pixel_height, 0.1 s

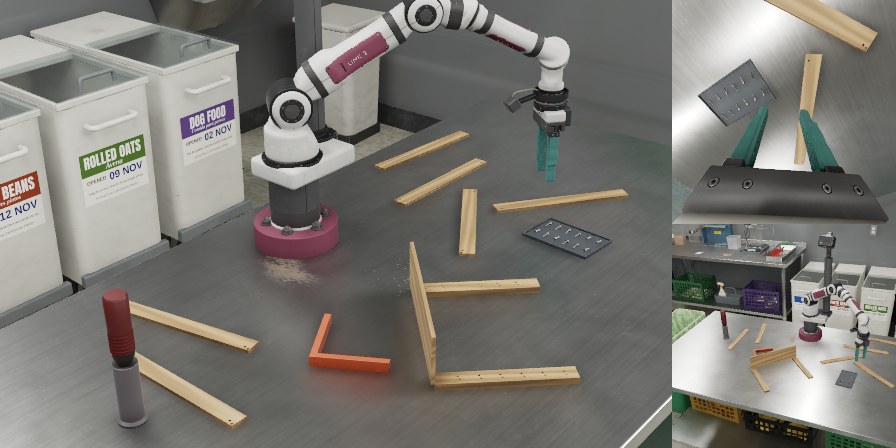R 405 847 1877, 0 100 -1, -15 1 99, 46. Camera 952, -1 45 89, 100 3 0

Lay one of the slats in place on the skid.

R555173078503496490500
